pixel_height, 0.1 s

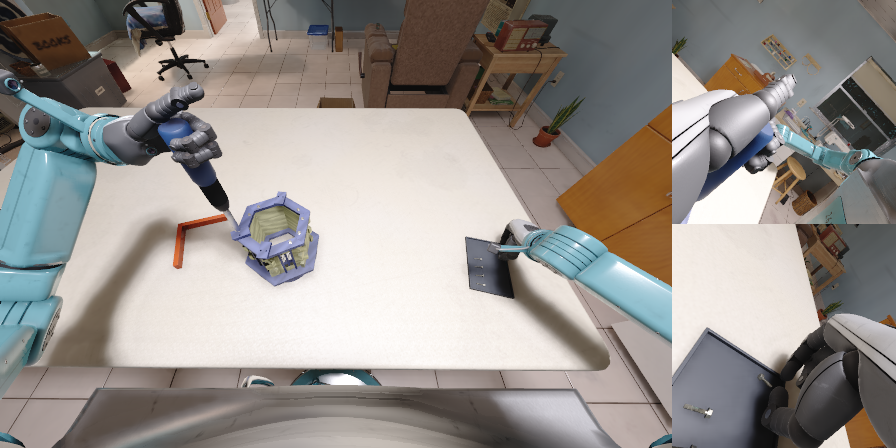R 430 513 281, 10 99 4, 45 -9 89, 3, tips 18 34 107, 18 60 108, 6 43 74. L -165 169 199, 63 0 -77, -77 -1 -63, 0, tips 67 -94 80, 22 -48 82, 5 -43 79. Base. Head 0 55. Camera 524, 0 82 57, 100 0 0

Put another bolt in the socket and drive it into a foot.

R500247011500500500501t500500500i500500500m500501500 L192169348498500499500t497499500i500500496m500500495
